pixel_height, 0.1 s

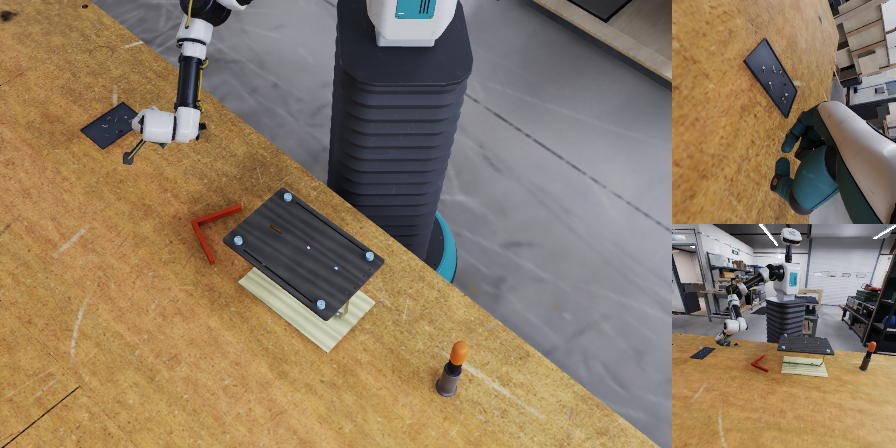R -382 1631 1410, 26 92 30, -74 -1 68, 0, tips 18 36 106, 19 58 108, 6 43 75, -10 40 66, -21 39 60. Base. Camera 1703, 4 81 58, 100 -5 0

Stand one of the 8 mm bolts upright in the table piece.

R158135075504502500500t500500500i500500500m500500500r500500500l500500501 B500500500
